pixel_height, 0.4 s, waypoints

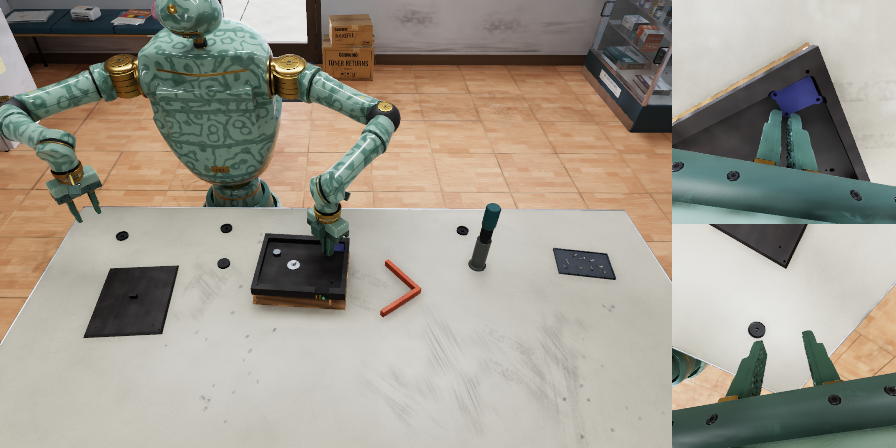R -659 838 953, 0 100 0, -72 0 -70, 40. L -23 929 907, -1 100 0, 70 0 -71, 8. Base. Camera 991, 0 68 74, 100 0 0

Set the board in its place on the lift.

R087212153 L327249058499500500499 B500500500
